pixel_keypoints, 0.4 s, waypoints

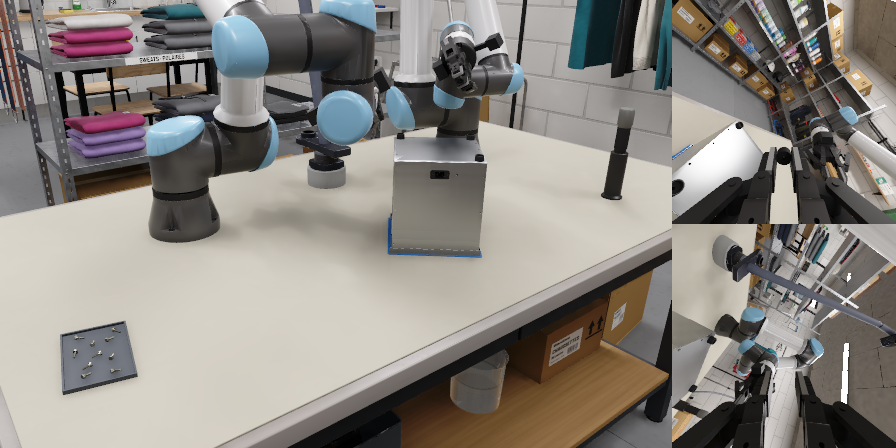R 51 -256 1085, 14 -40 91, -49 -82 -28, 25. L 247 -294 1200, -15 54 -83, -53 -75 -40, 16. Camera 521, 0 -92 -39

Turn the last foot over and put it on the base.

R520307500 L556260485549266478556286474
